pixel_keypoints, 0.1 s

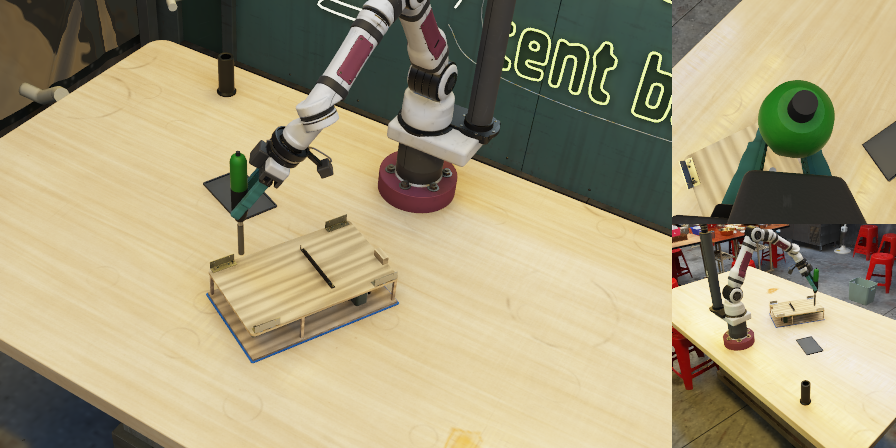R -171 -34 1666, -58 61 54, 1 -66 75, 30. Camera 1301, 5 -75 -66

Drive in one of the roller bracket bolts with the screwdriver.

R433409504396478511396467497
